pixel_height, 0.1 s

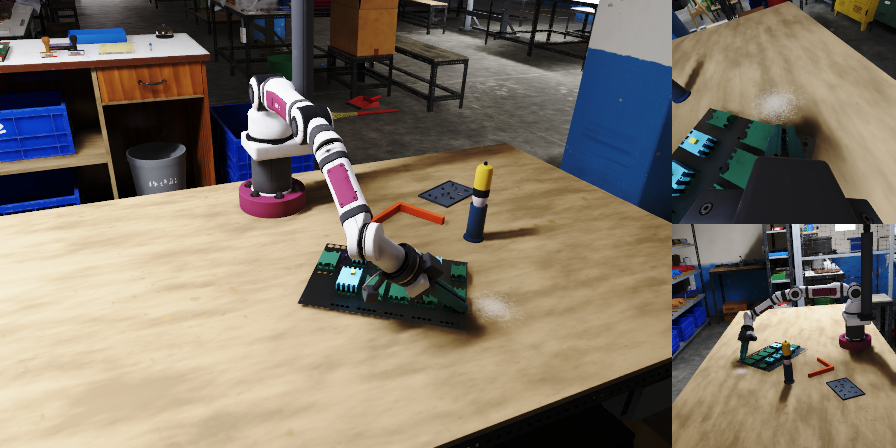R 239 585 807, 74 63 22, 8 25 -97, 6. Camera 621, 1 47 88, 100 -2 0

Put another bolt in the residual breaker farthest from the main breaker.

R458302034500500500494
